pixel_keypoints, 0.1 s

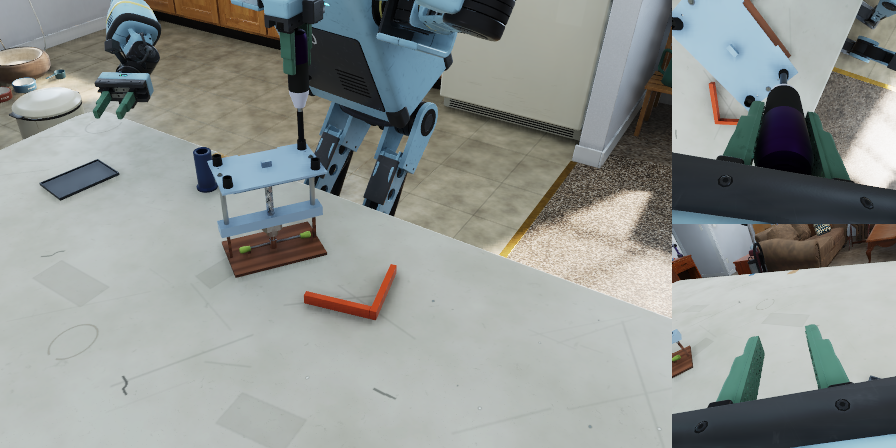R -481 -238 1343, -10 70 -71, -99 -5 9, 40. L -67 -277 1085, 0 81 59, 50 -51 70, 37. Base. Camera 762, -1 -81 -58

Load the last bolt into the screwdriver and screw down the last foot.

R293287500 L458156502463258490457264514 B500500500
